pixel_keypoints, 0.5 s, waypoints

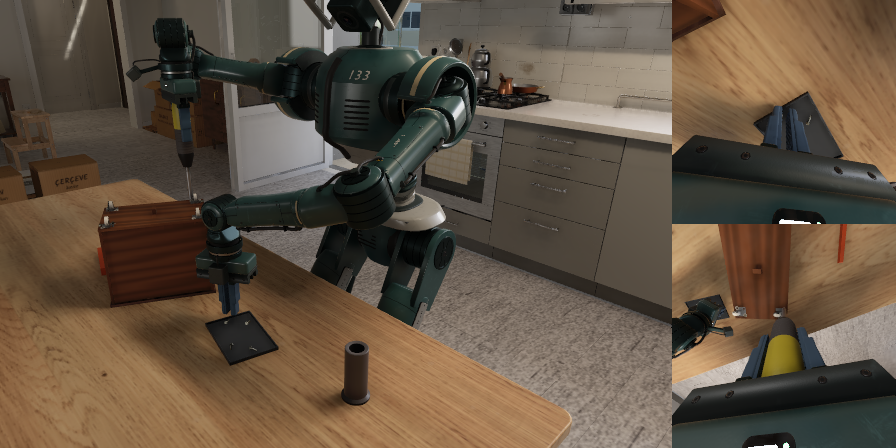R -339 -200 1111, 0 93 38, -53 -32 78, 37. L -217 172 1028, 0 93 37, 97 10 -24, 8. Base. Camera 577, 1 -93 -38

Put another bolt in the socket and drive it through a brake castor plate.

R341284501348368514346365488 L390544500402624499387621501 B500500500
